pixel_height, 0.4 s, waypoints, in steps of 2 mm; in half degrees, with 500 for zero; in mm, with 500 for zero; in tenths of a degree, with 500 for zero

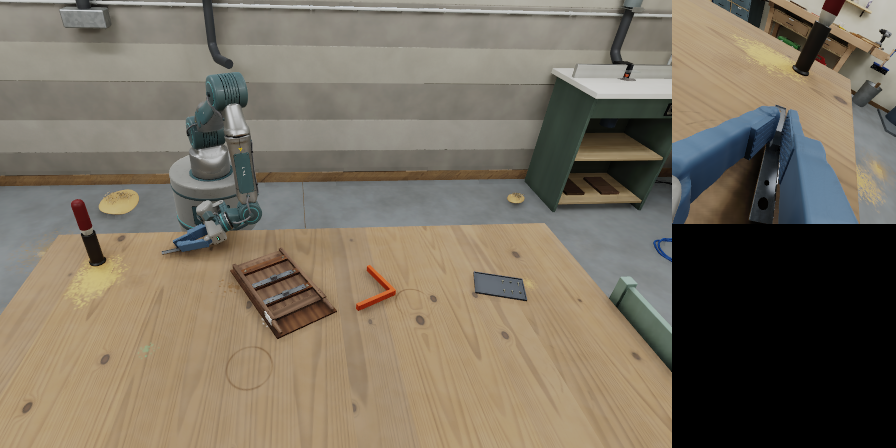R -476 867 1127, -88 32 -35, -40 -10 91, 7. Base. Camera 1654, 2 56 82, 100 -3 0

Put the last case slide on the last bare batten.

R179232417502520492501
